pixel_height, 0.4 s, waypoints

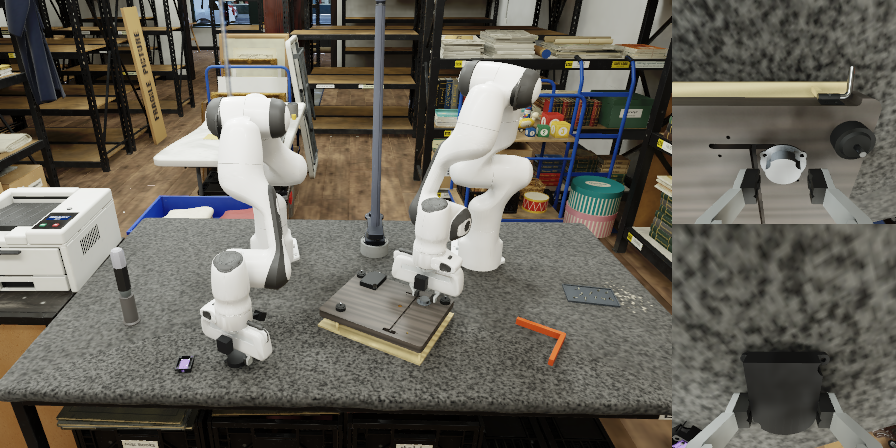R -250 855 996, 0 100 1, 86 1 -52, 49. L 252 797 1182, -1 100 0, 85 1 -52, 39. Camera 879, 0 44 90, 100 0 0

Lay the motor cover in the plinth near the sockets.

R241330097500491500490 L440277149
